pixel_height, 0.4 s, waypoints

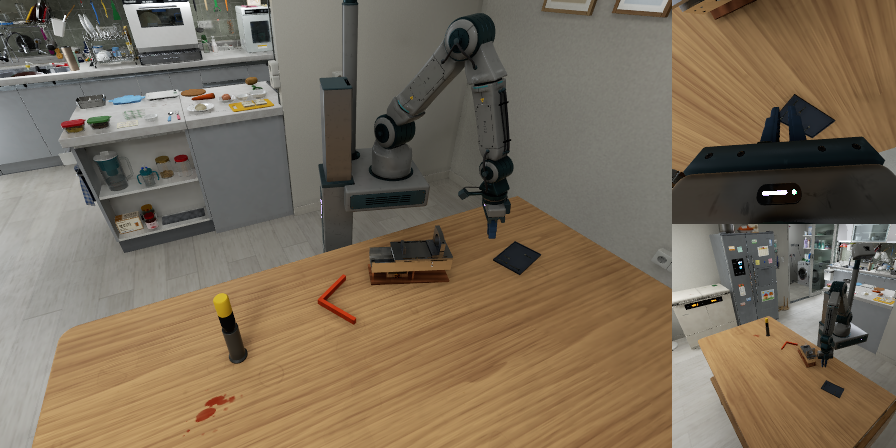R 483 681 875, 16 98 -6, 18 3 98, 11. Base. Camera 811, -1 59 81, 100 2 0

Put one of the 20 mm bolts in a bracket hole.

R505236100483531451500 B500500500
